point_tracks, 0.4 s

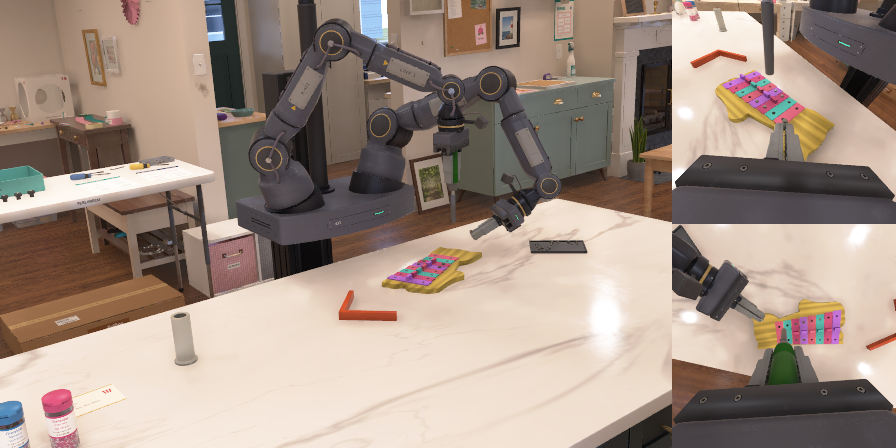R 297 -120 1867, 6 96 28, -57 27 -77, 29. L 373 27 1944, -83 55 5, -11 -26 96, 3. Base. Camera 1434, -7 -96 -28
0: (450.3, 129.5, 1.832)
1: (455.4, 174.0, 1.886)
2: (446.7, 178.2, 1.847)
10: (513.0, 208.4, 1.938)
11: (473.7, 232.1, 1.955)
12: (476.2, 234.4, 1.933)
base: (0.000, 0.000, 0.000)

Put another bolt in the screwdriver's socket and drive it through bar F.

0: (451.1, 131.6, 1.833)
1: (454.0, 177.2, 1.875)
2: (450.5, 178.9, 1.860)
10: (498.0, 223.4, 1.953)
11: (457.1, 232.0, 1.923)
12: (461.1, 233.9, 1.905)
